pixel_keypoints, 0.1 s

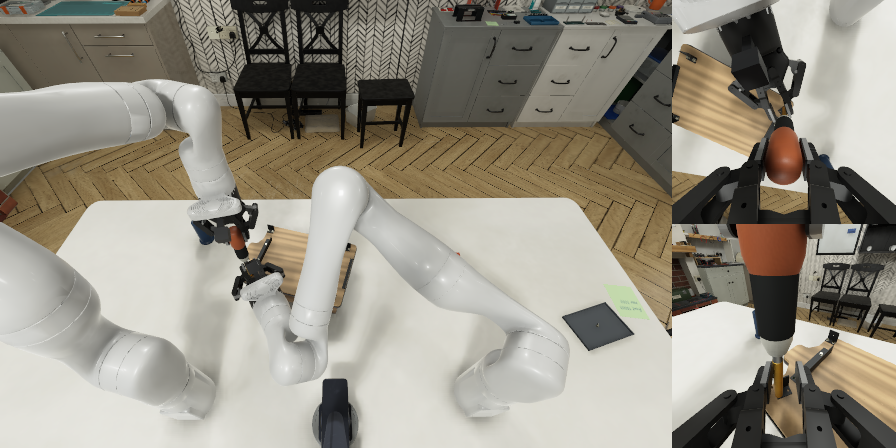R -219 115 788, -49 -44 75, 86 -39 33, 26. L -231 24 695, 0 64 76, -97 18 -15, 34. Camera 1581, 0 -63 -77

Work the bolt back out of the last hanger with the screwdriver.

R430608500 L384457497394513503404513492
